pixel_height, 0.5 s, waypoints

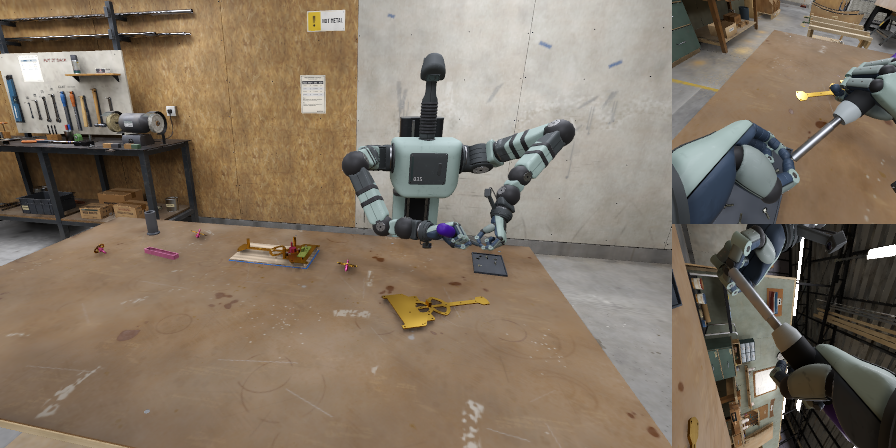R 363 414 933, 42 44 -80, 67 -74 -5, 0, tips 29 54 86, 17 31 58, 5 30 57, -8 27 54. L 442 456 1045, -77 63 0, -31 -38 87, 0, tips 15 -32 90, 16 -43 92, 5 -38 53, -9 -36 47. Base. Camera 526, 0 34 94, 100 0 0

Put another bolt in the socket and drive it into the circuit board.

R465248113500500500500t499501499i500507490m499508492r500510490 L477246071t502488493i503512491m500500501r500500500 B500500500
